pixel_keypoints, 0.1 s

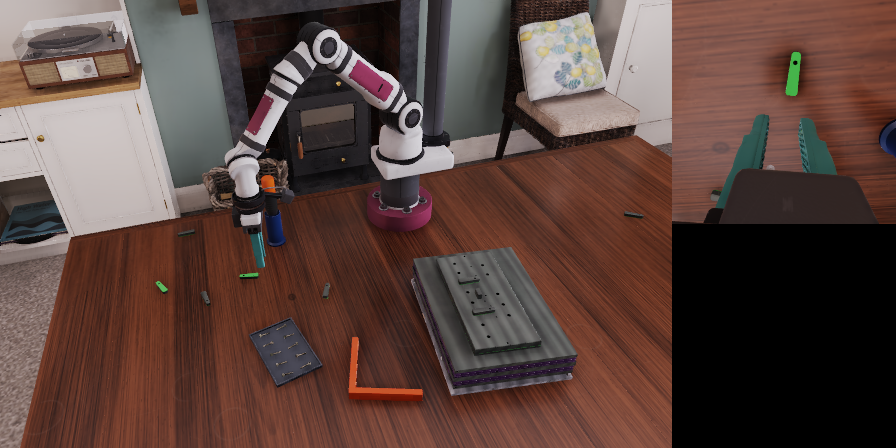R -172 76 1237, 7 81 58, -7 -57 82, 25. Camera 1604, -5 -81 -59

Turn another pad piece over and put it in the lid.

R414488511421561512422542511
